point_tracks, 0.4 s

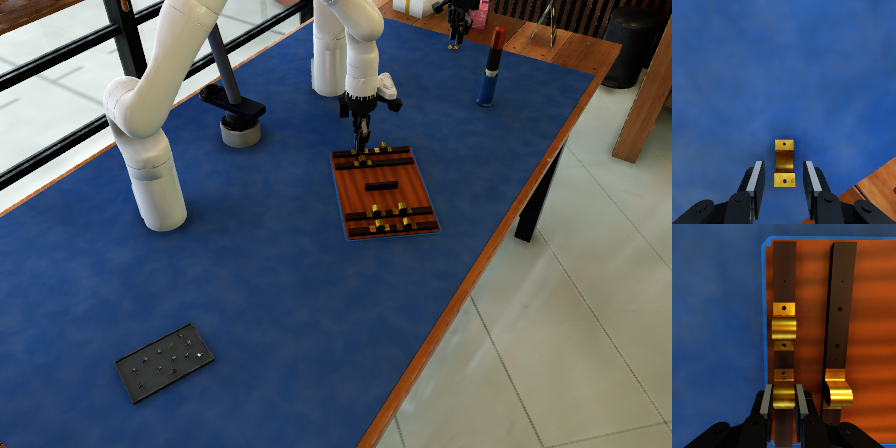R 59 -205 1379, 0 72 69, 13 69 -72, 18. L 387 -607 1792, 0 71 70, -28 -67 68, 34. Camera 1617, 0 -72 -70
0: (360.5, 97.6, 1.296)
1: (357.8, 135.8, 1.393)
2: (360.3, 144.7, 1.366)
10: (461.8, -3.3, 1.708)
11: (452.1, 30.3, 1.810)
12: (459.4, 37.8, 1.773)

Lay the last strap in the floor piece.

0: (360.2, 97.9, 1.297)
1: (357.7, 136.7, 1.392)
2: (359.8, 144.4, 1.369)
10: (461.7, -3.4, 1.707)
11: (453.4, 31.5, 1.803)
12: (457.9, 36.2, 1.780)
